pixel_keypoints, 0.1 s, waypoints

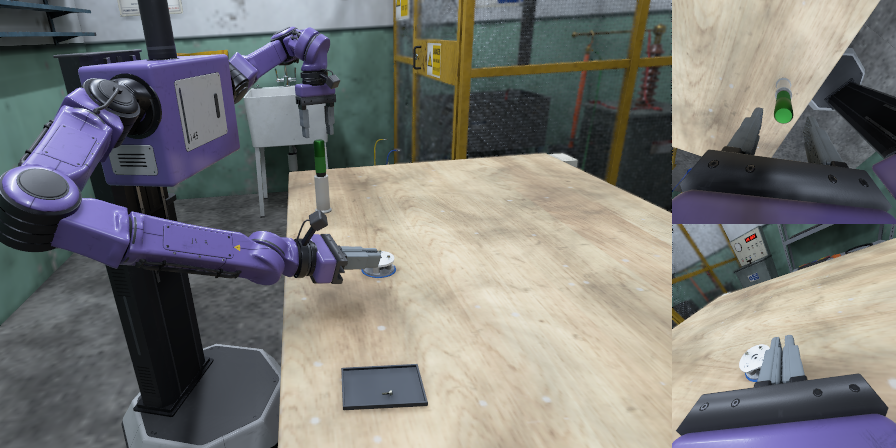R 67 64 873, 92 2 40, 34 48 -81, 6. L -48 -247 1230, 5 92 38, -92 19 -34, 58. Camera 469, -5 -92 -38

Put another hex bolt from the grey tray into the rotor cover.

R474552536530540529534546534 L478291500
